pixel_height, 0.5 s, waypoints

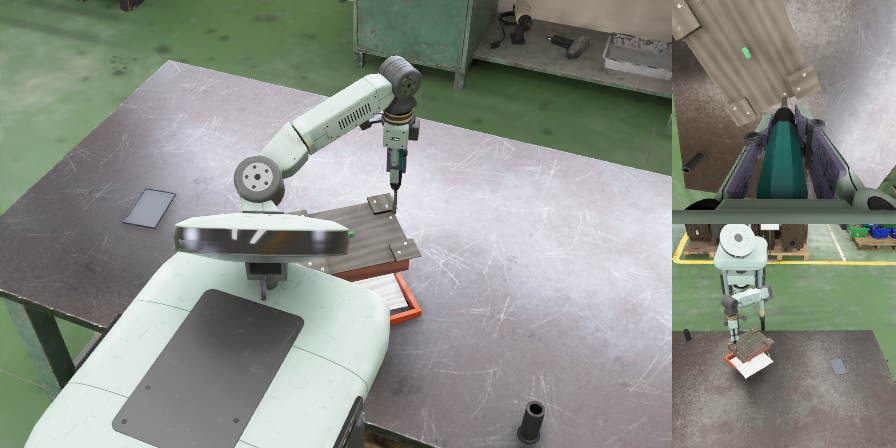R 120 1113 1347, 0 100 0, 18 0 98, 27. Base. Camera 1448, -1 69 73, 100 1 0

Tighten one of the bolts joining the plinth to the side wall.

R391173323499500499473
